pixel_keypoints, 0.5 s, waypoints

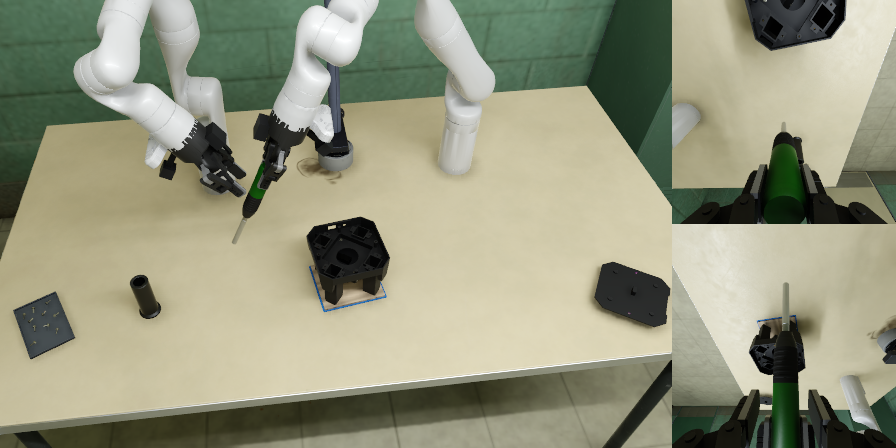R -196 -88 1159, 57 52 64, -10 -72 68, 46. L -136 -100 1158, -40 65 64, 9 73 -68, 31. Camera 1121, -1 -68 -73

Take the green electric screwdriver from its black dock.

R327404524364476528369460506 L455352524433429526443415522
